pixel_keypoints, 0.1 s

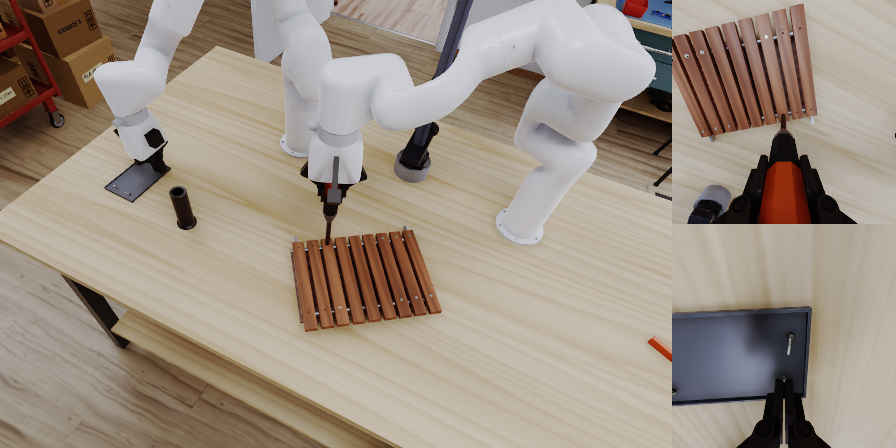R -481 -162 1182, 9 66 75, 50 -68 54, 2. L -8 -70 899, -8 61 79, -100 -6 -5, 31. Camera 887, 8 -62 -78

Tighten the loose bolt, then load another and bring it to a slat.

R304355500320412502324407498 L500386506491450506500451505
